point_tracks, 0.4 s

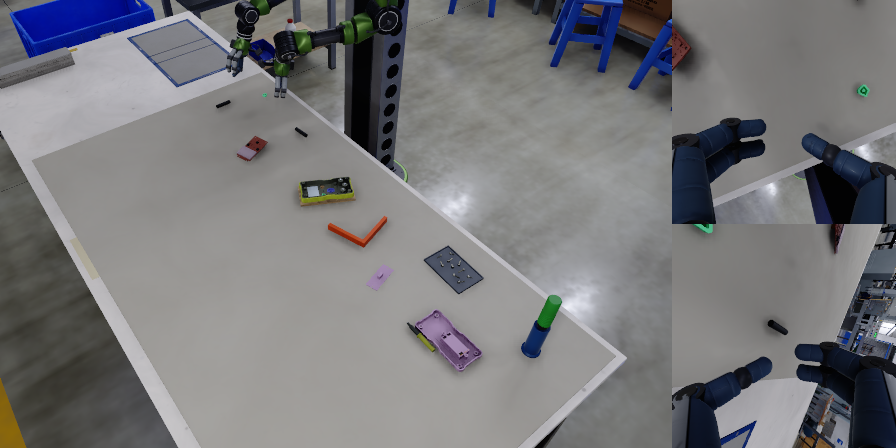R -400 -577 2129, -31 95 -6, -4 -7 -100, 22, tips 0 -20 130, 12 19 131, -12 19 130. L -210 -483 2028, -17 72 68, -11 -70 71, 34, tips 0 26 130, 12 -25 130, -12 -25 131. Base. Camera 1995, 0 -69 -73
0: (241.3, 44.9, 2.136)
1: (232.7, 75.6, 2.150)
2: (230.2, 71.9, 2.108)
3: (0.000, -0.020, 0.130)
4: (0.012, 0.019, 0.131)
5: (-0.012, 0.019, 0.130)
10: (281.2, 62.1, 1.947)
11: (277.7, 88.1, 2.048)
12: (278.2, 95.8, 2.009)
13: (0.000, 0.026, 0.130)
14: (0.012, -0.025, 0.130)
15: (-0.012, -0.025, 0.131)
base: (0.000, 0.000, 0.000)

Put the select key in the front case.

0: (253.2, 48.4, 2.132)
1: (243.6, 79.0, 2.154)
2: (236.4, 74.2, 2.119)
10: (281.1, 62.2, 1.947)
11: (277.6, 88.1, 2.048)
12: (278.1, 95.9, 2.009)
15: (-0.012, -0.025, 0.130)
